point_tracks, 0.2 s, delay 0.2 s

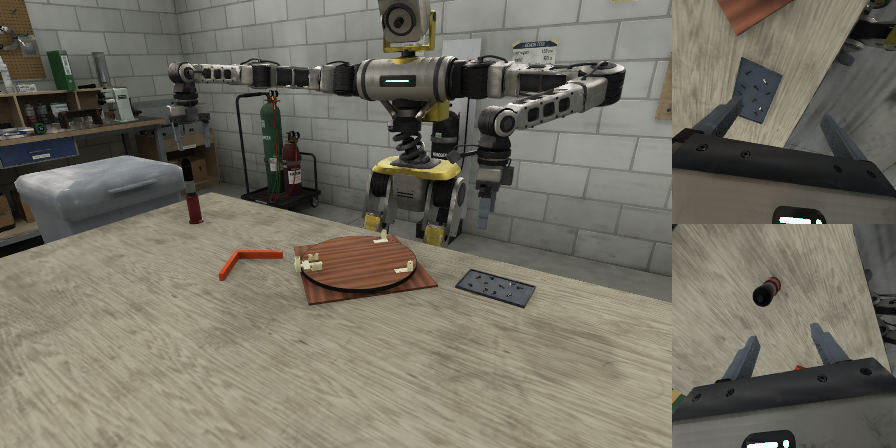R -440 -245 1238, 3 93 37, 84 -23 49, 72. L 346 -22 918, 3 93 37, 45 -34 82, 110. Base. Camera 481, -4 -93 -37
0: (186.5, 103.8, 1.193)
1: (177.9, 146.0, 1.215)
2: (207.9, 142.1, 1.260)
10: (491.4, 162.2, 0.874)
11: (489.3, 204.9, 0.972)
12: (481.1, 223.3, 0.865)
base: (0.000, 0.000, 0.000)

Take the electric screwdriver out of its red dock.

0: (178.4, 102.6, 1.200)
1: (173.1, 145.4, 1.207)
2: (197.0, 140.1, 1.281)
10: (491.4, 162.2, 0.874)
11: (489.3, 204.9, 0.972)
12: (481.0, 223.3, 0.865)
